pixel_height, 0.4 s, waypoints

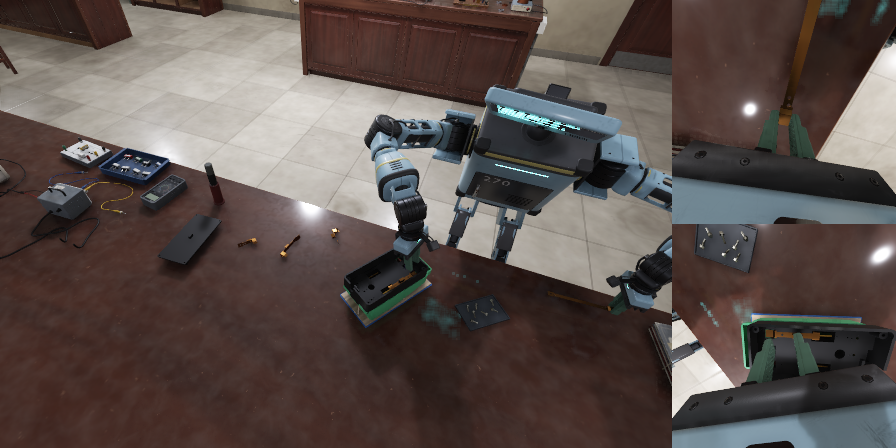R 245 829 643, 19 98 -9, -66 6 -75, 28. L 894 947 562, -1 100 0, 32 0 95, 16. Base. Camera 1009, 1 72 70, 100 -1 0

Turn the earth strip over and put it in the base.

R423259194471461470500 L600291119520459528496
